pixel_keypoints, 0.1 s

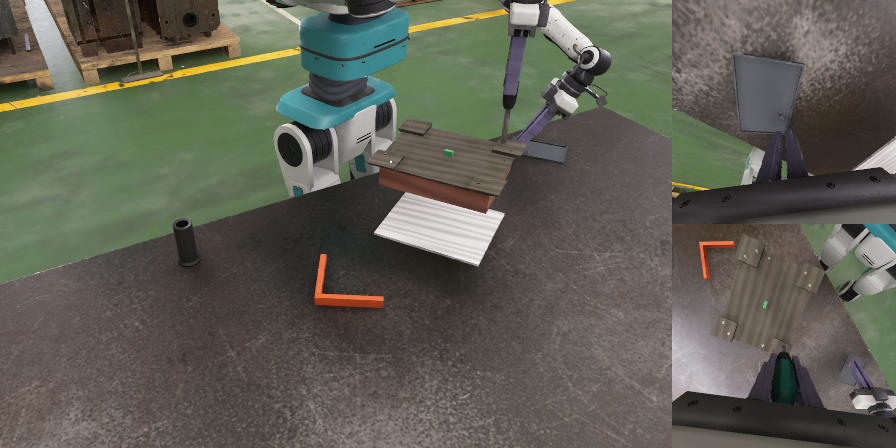R 350 -279 1184, 1 81 59, 23 -58 78, 27. L 502 -226 1584, -50 67 56, -11 58 -80, 8. Base. Camera 802, 0 -81 -59

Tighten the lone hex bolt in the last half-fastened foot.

R683202500672294510672288492 L716321500685378498684368502 B500500500
